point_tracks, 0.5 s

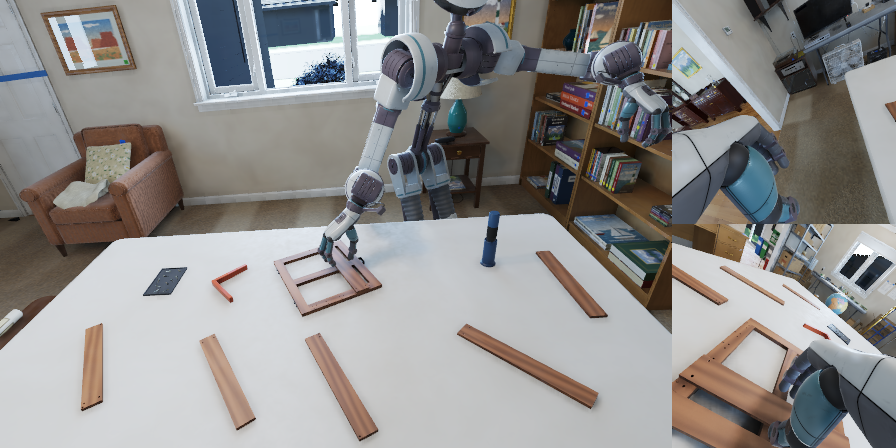R 18 114 1252, 8 87 49, -92 25 -29, 46, tips 21 25 153, 30 91 155, 6 91 155. L 958 -271 1180, 8 87 49, -47 -40 79, 45, tips 21 -25 153, 30 -91 155, 6 -91 154. Base. Camera 760, -9 -87 -49
0: (337.7, 225.9, 1.194)
1: (349.3, 254.0, 1.262)
2: (331.3, 259.4, 1.243)
3: (0.021, 0.025, 0.153)
4: (0.030, 0.091, 0.155)
5: (0.006, 0.091, 0.155)
10: (647.9, 99.0, 1.121)
11: (624.4, 135.6, 1.205)
12: (647.1, 140.1, 1.154)
13: (0.021, -0.025, 0.153)
14: (0.030, -0.091, 0.155)
15: (0.006, -0.091, 0.154)
base: (0.000, 0.000, 0.000)

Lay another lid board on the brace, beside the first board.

0: (337.2, 225.8, 1.186)
1: (348.9, 254.0, 1.254)
2: (330.7, 259.4, 1.234)
3: (0.022, 0.024, 0.153)
10: (647.9, 99.1, 1.121)
11: (624.3, 135.7, 1.206)
12: (647.2, 140.2, 1.154)
